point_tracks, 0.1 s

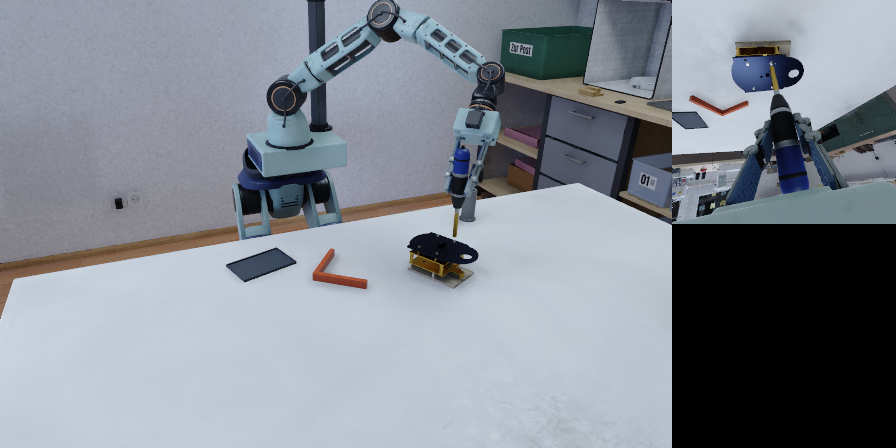R 281 -90 1216, -33 92 -23, 88 20 -44, 34. Base. Camera 663, -1 -90 -43
0: (472.3, 137.6, 1.244)
1: (446.8, 181.8, 1.227)
2: (469.9, 185.8, 1.204)
base: (0.000, 0.000, 0.000)

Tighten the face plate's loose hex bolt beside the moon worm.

0: (472.0, 139.6, 1.247)
1: (449.5, 184.2, 1.227)
2: (466.5, 187.1, 1.210)
